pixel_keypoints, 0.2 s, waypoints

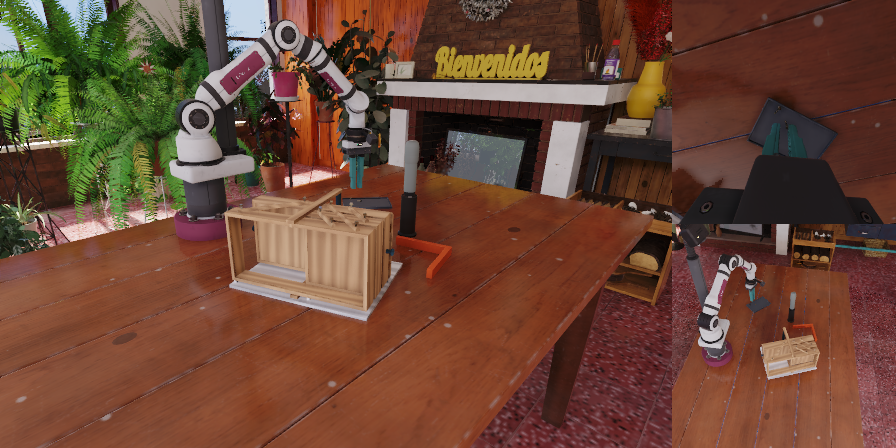R 64 -125 1258, 1 93 36, 91 -15 38, 11. Camera 395, -1 -93 -36

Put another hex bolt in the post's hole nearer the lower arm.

R519384503516441502522440503
